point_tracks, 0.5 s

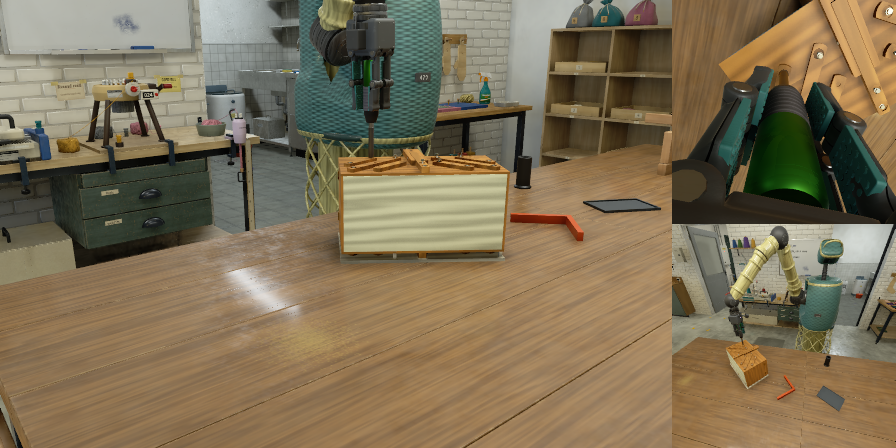R 68 -240 1136, 3 95 31, 68 20 -70, 29. Base. Camera 387, -1 -96 -29
0: (369.5, 33.3, 1.099)
1: (361.1, 98.0, 1.153)
2: (379.6, 99.4, 1.119)
base: (0.000, 0.000, 0.000)

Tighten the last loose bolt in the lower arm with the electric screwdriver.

0: (369.8, 36.6, 1.100)
1: (366.6, 101.4, 1.145)
2: (374.5, 102.1, 1.131)
